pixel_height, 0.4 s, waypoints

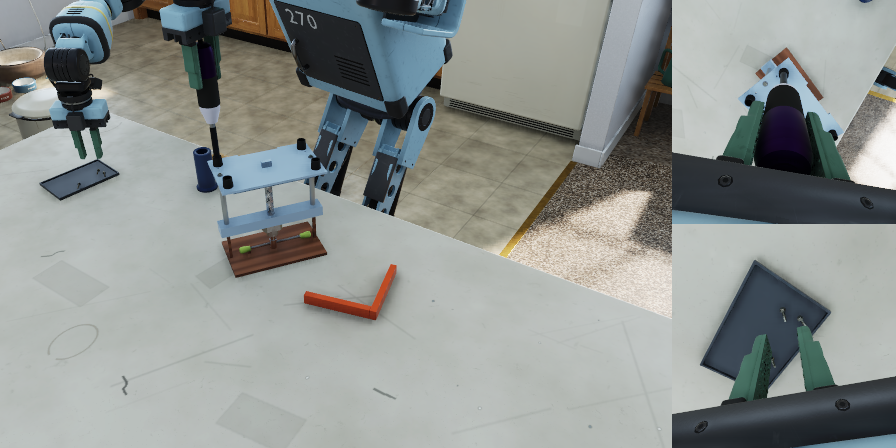R -567 701 1264, 0 100 0, 100 0 6, 26. L -220 406 985, 0 100 0, 50 0 87, 37. Base. Camera 762, -1 58 81, 100 1 0

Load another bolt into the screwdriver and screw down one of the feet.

R090152061 L204078351501500500464 B500500500
